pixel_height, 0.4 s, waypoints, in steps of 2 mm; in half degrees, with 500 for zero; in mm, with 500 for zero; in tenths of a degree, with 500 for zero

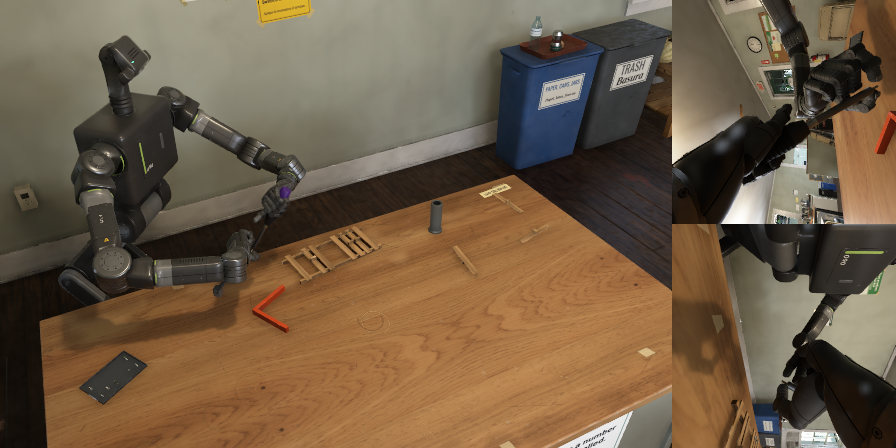R -301 1124 1402, 48 59 65, -64 -26 72, 3, tips 18 34 106, 18 61 108, 6 43 74, -10 41 66, -21 39 59. L -199 1001 1374, 35 39 -85, 73 46 51, 0, tips 65 -96 79, 21 -31 76, 5 -27 65, -11 -26 61, -29 -45 74. Base. Camera 2001, -3 59 80, 100 5 0

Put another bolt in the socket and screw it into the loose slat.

R251250439501500499501i500500500m500500500r500500499l500500499 L279221501501500500500t500500501i500500497m500499497r500498498l500500500 B498498499
